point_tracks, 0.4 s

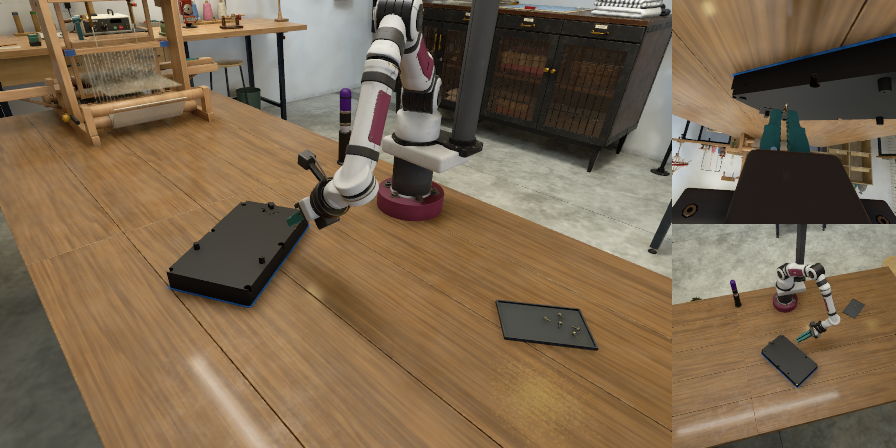R -83 -9 879, -47 23 85, -78 35 -52, 6. Camera 538, 1 -86 -52
0: (320.2, 203.3, 0.777)
1: (299.5, 216.7, 0.886)
2: (289.0, 221.1, 0.872)

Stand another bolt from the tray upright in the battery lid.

0: (292.3, 196.0, 0.838)
1: (278.3, 197.0, 0.951)
2: (270.1, 200.2, 0.943)
